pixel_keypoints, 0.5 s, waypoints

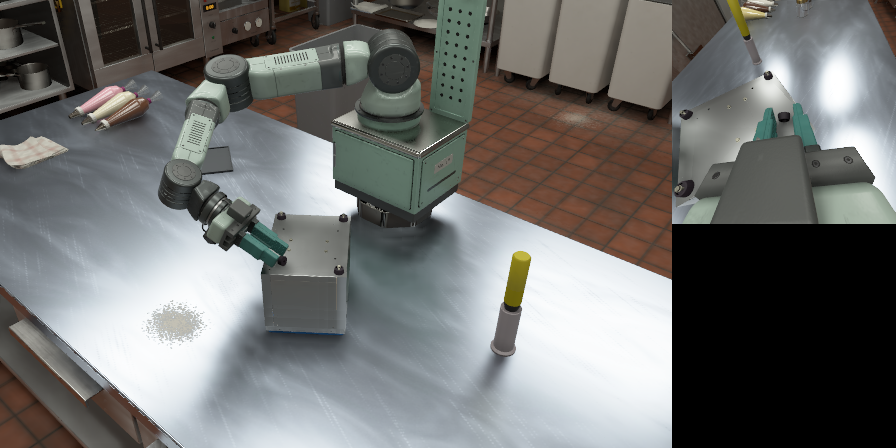R -112 54 1186, 82 58 -6, -42 52 -75, 27. Camera 892, 0 -82 -57

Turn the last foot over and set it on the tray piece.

R386507520446536505434556505
